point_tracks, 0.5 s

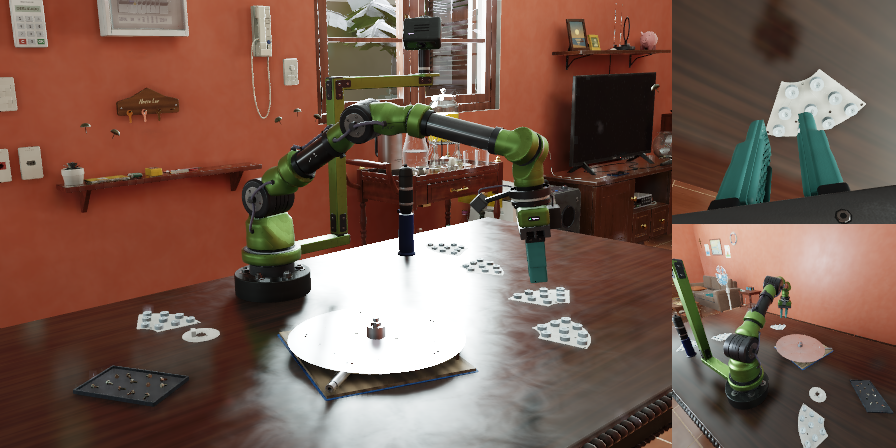R 351 84 1194, 15 97 20, 20 -23 95, 25. Camera 1228, -3 -98 -21
0: (530.1, 204.3, 1.170)
1: (537.7, 275.3, 1.173)
2: (535.6, 267.6, 1.216)

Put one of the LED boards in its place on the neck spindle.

0: (556.4, 237.4, 1.206)
1: (567.2, 305.9, 1.207)
2: (560.7, 297.9, 1.251)
